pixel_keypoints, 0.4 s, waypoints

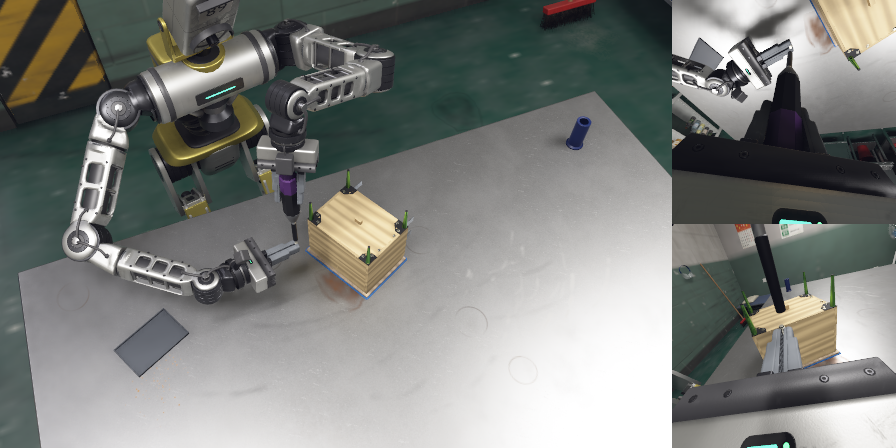R -97 52 1438, 85 -39 36, 53 70 -48, 2. L -93 -56 1269, -2 79 61, 99 9 -8, 34. Base. Camera 2148, -1 -57 -82

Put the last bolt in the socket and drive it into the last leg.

R408563487453524490459538487 L451377499463457499441454498 B500500500
